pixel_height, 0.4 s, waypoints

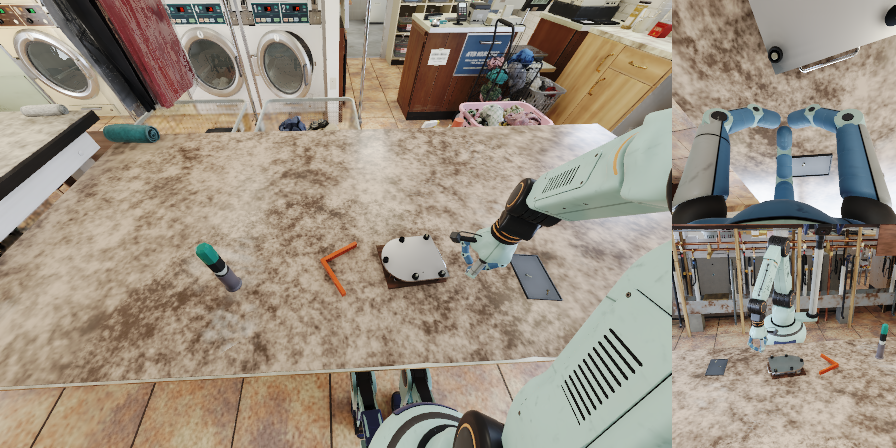R 370 552 287, -1 100 -1, 65 2 76, 10, tips 0 -13 132, 11 7 133, -11 7 133. Base. Camera 639, 0 78 62, 100 0 0

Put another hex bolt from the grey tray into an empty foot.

R524264082500520499501t500500500i500500500m500500500 B500500500
